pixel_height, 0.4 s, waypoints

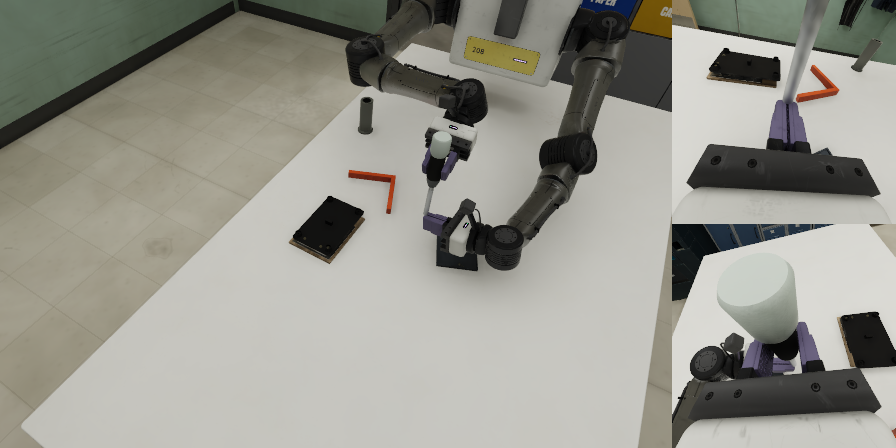R 206 621 712, -46 41 -79, -86 0 51, 31. L 215 774 702, -80 16 57, 58 0 81, 1. Base. Camera 865, 0 74 67, 100 0 0

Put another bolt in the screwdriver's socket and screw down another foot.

R435168242501500500469 L428221092510500514503 B500500500
